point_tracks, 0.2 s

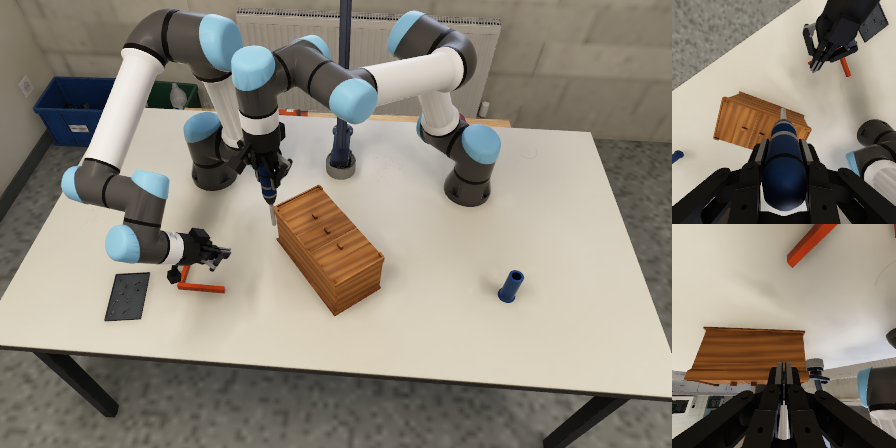R -289 73 1241, 53 11 84, -63 -61 48, 2. L -151 -105 1086, -1 63 78, -82 -45 35, 34. Camera 1197, 0 -63 -78
0: (182.5, 248.6, 1.141)
1: (222.4, 254.7, 1.236)
2: (218.0, 249.2, 1.247)
10: (260.9, 133.3, 0.992)
11: (257.2, 170.1, 1.095)
12: (276.1, 180.2, 1.077)

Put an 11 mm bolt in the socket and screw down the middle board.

0: (186.0, 245.5, 1.144)
1: (229.8, 251.3, 1.229)
2: (226.6, 245.8, 1.240)
10: (260.7, 132.9, 0.992)
11: (258.8, 170.6, 1.093)
12: (274.3, 179.0, 1.078)
